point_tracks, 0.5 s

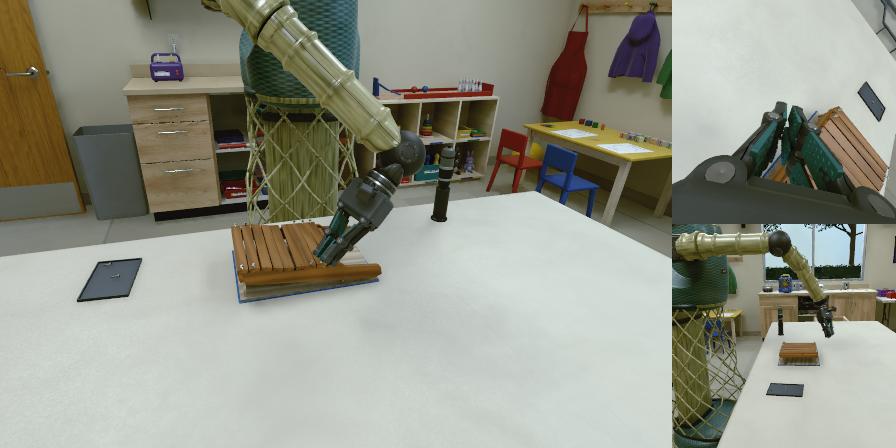R -14 55 759, -60 80 0, -70 -52 49, 6. Base. Camera 517, 2 -89 -45
0: (365.9, 201.0, 0.759)
1: (332.2, 256.5, 0.753)
2: (322.7, 248.8, 0.765)
base: (0.000, 0.000, 0.000)

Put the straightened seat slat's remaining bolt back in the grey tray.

0: (348.5, 196.2, 0.723)
1: (321.6, 251.6, 0.765)
2: (312.5, 245.9, 0.766)
